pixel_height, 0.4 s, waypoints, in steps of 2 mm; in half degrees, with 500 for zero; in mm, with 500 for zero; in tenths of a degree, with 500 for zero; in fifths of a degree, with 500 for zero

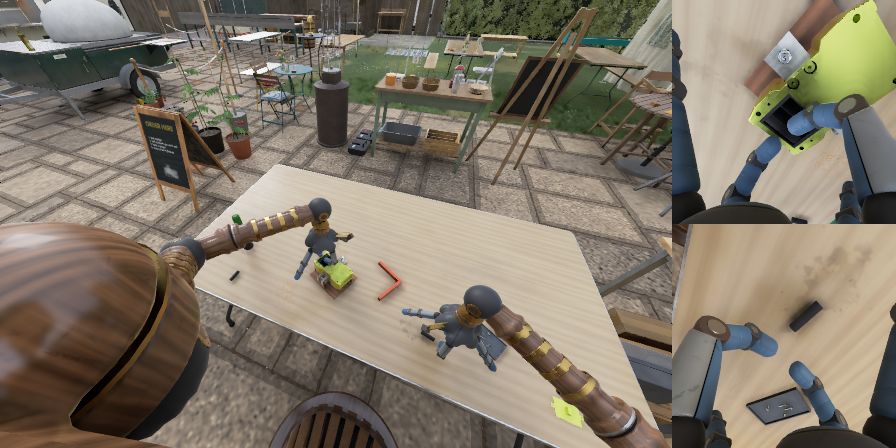R 367 828 255, 0 100 0, 60 0 80, 26, tips 0 -23 163, 146 0 157, 0 22 163, -145 0 159. L -55 798 567, 0 100 0, 69 0 -72, 18, tips 0 19 163, 136 0 166, 0 -19 162, -139 0 164. Base. Head 23 46. Camera 1639, 0 72 70, 100 0 0

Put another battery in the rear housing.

R443338405500500500501t500500500i501500500m500500500r498500499 L322256425500500500509t500507500i510500492m500493501r492500492 B500500500 E499500
